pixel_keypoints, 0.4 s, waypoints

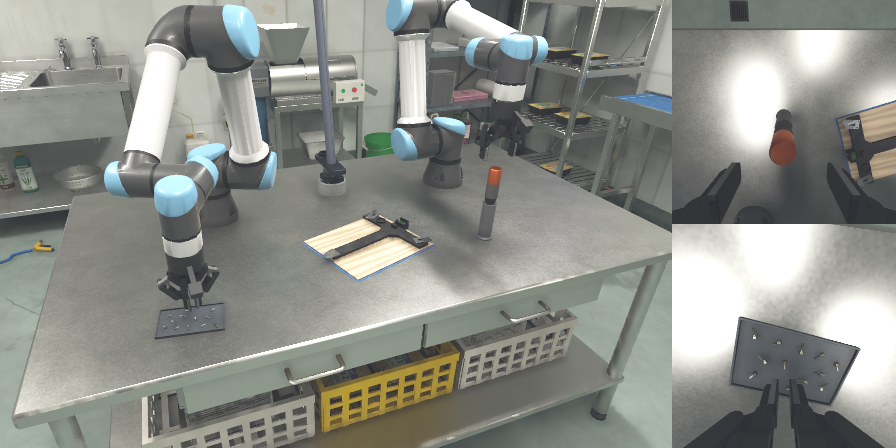R -319 167 1044, -6 81 58, -89 21 -40, 11. L 439 -191 1275, 0 88 48, -94 17 -31, 84. Camera 700, 0 -88 -48

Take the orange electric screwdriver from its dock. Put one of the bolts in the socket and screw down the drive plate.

R351561510 L665353517646419520669414514
